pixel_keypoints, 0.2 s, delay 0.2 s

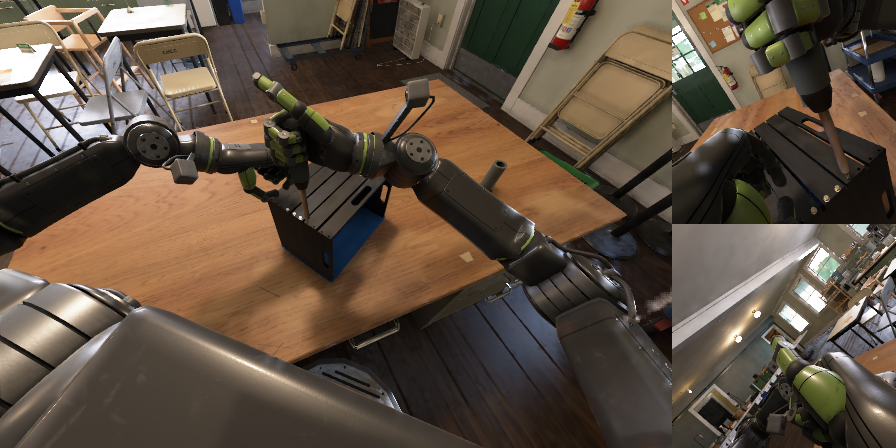R -106 -97 315, -80 42 -42, -57 -74 35, 0, tips 64 95 80, 22 34 62, 6 32 58, -11 29 54, -28 42 70. L -108 -63 510, 37 59 71, -78 61 -11, 2, tips 17 -35 107, 19 -60 108, 6 -43 74, -10 -40 66, -22 -39 60. Base. Camera 607, 0 -59 -81

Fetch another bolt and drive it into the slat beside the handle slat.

R492350501418393502411378502t500500500i500501499m500503498r500503497l500500498 L410380501443456501450449500t500500500i500500501m500500500r500500500l500500500 B500500500
